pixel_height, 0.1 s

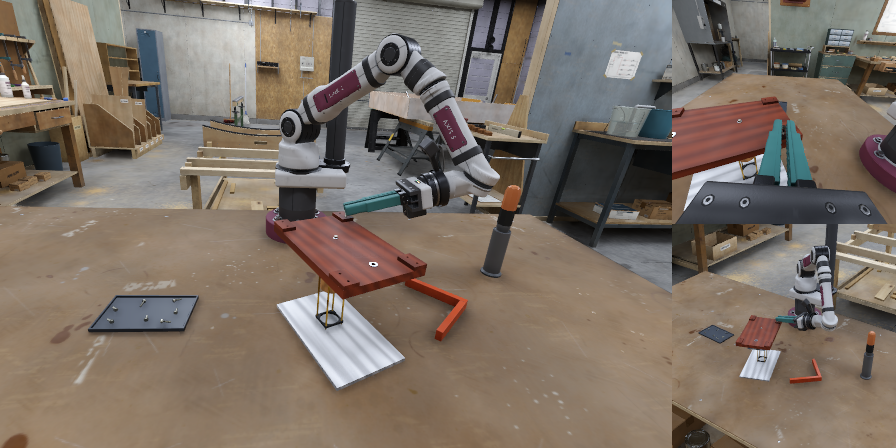R 43 214 597, -96 25 -15, -15 4 99, 6. Camera 407, 3 38 92, 100 -7 0

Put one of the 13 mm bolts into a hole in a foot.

R350208192500500500494
